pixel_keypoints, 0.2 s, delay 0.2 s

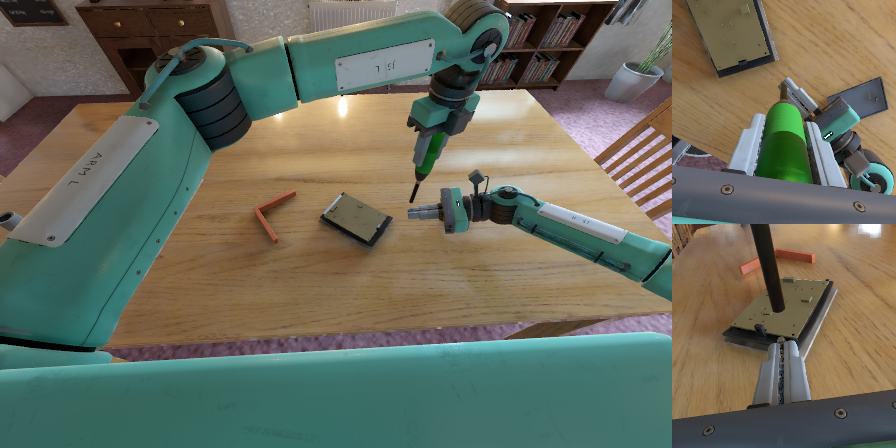R 199 -27 669, -95 8 31, 12 -81 58, 2. L 186 -139 524, 0 58 81, 88 -38 27, 35. Base. Head -3 54. Camera 585, 0 -58 -81

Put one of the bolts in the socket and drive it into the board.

R625476500575486503575480496 L610319508594401497586405515
